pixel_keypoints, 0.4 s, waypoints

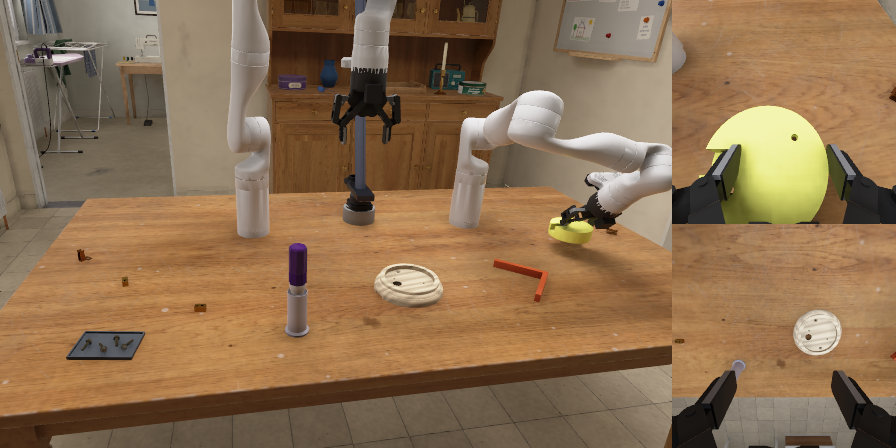R 62 -185 1038, -4 92 39, 98 -4 20, 85. L 677 -5 1341, -11 38 92, 99 -1 12, 76. Camera 578, 4 -92 -39

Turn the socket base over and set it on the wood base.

R531285499504371500551371500 L780462445763511437734497438
